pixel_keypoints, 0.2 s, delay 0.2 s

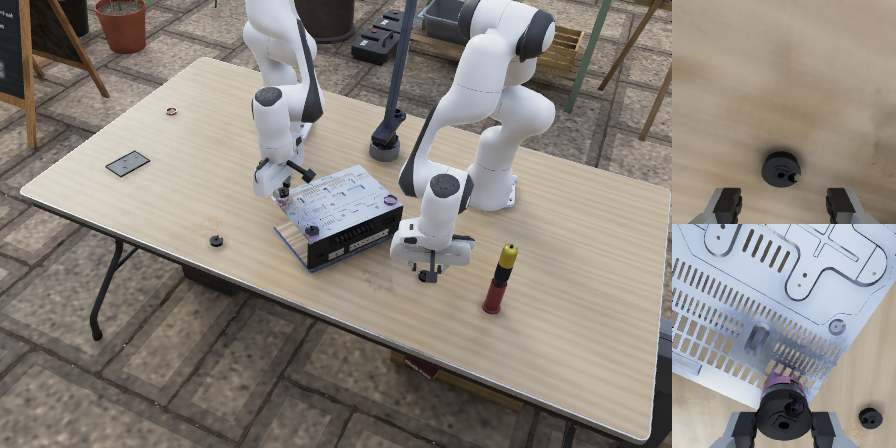R -147 -97 1675, 6 77 63, -47 58 -66, 36. L 237 114 1600, -4 73 69, -100 -9 3, 56. Camera 1215, 5 -73 -68

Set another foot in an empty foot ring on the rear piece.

R439392503449440501440454505 L596515500575562500604566500
